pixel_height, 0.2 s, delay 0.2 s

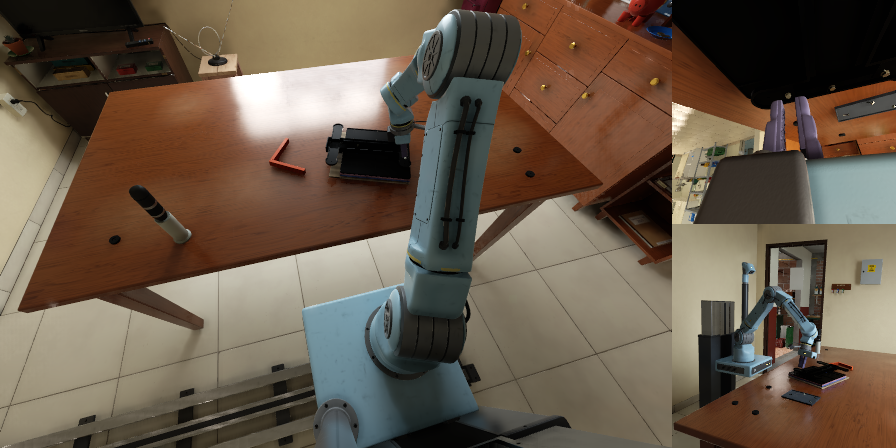R 218 552 622, 28 96 -5, 17 0 99, 12. Base. Camera 630, 0 84 54, 100 0 0

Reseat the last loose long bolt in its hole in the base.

R406149091500553503500
